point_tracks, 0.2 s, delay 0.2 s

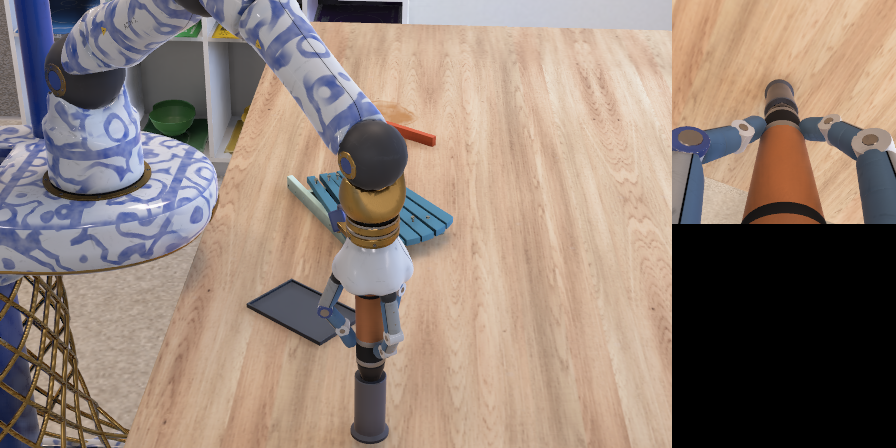R 43 135 1330, 2 83 56, 100 3 -7, 29, tips 0 -25 146, 19 11 145, -18 10 144. Base. Camera 903, 0 -88 -48
0: (371.6, 254.4, 1.262)
1: (350.9, 335.8, 1.331)
2: (392.2, 337.2, 1.328)
3: (0.000, -0.025, 0.146)
4: (0.019, 0.011, 0.145)
5: (-0.018, 0.010, 0.144)
base: (0.000, 0.000, 0.000)

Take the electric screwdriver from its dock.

0: (372.2, 198.6, 1.229)
1: (357.9, 285.4, 1.297)
2: (387.3, 286.2, 1.295)
3: (0.000, -0.003, 0.135)
4: (-0.003, -0.006, 0.130)
5: (0.002, -0.002, 0.131)
